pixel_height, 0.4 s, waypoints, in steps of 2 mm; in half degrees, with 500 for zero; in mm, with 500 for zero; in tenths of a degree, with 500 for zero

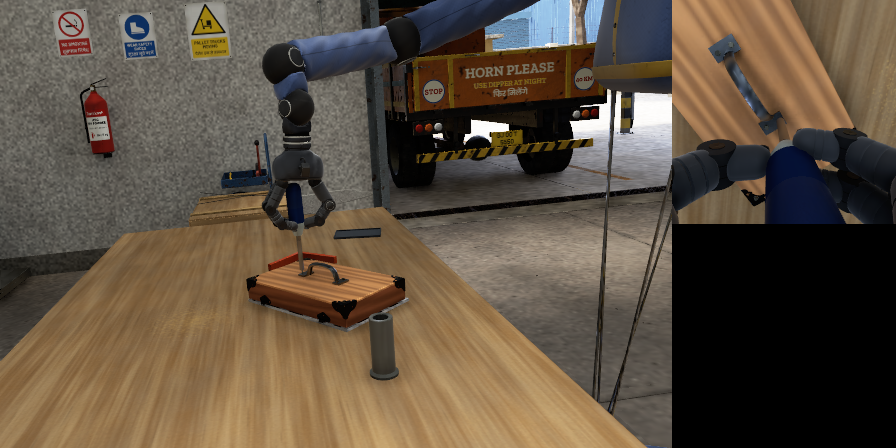R -105 296 1262, -7 100 0, -98 -7 -21, 16, tips 0 -20 156, 15 15 158, -15 22 159. Base. Camera 1222, -2 23 97, 100 8 0

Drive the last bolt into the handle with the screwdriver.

R299230460500500500485t500511495i500496498m500482491 B500500500
